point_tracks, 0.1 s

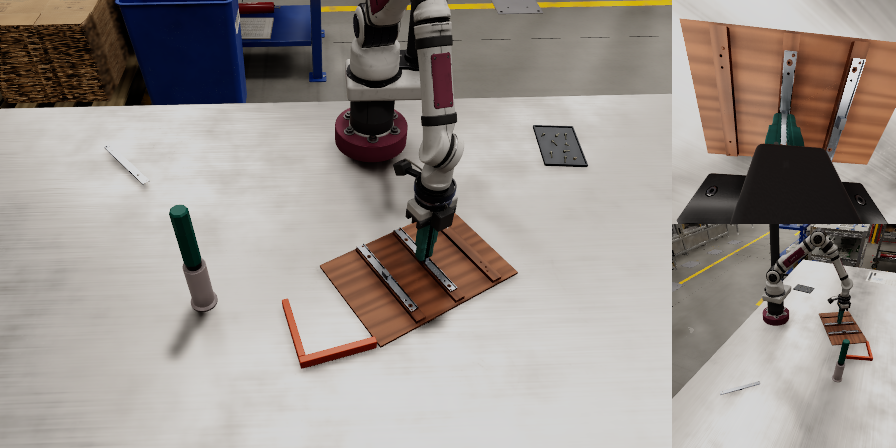R 165 52 1058, 0 70 72, -86 37 -35, 7. Camera 1591, 0 -70 -72
0: (430.8, 204.8, 0.972)
1: (429.0, 248.1, 1.063)
2: (417.5, 253.7, 1.054)

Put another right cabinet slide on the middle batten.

0: (430.5, 204.5, 0.973)
1: (431.9, 246.2, 1.066)
2: (414.0, 254.9, 1.052)
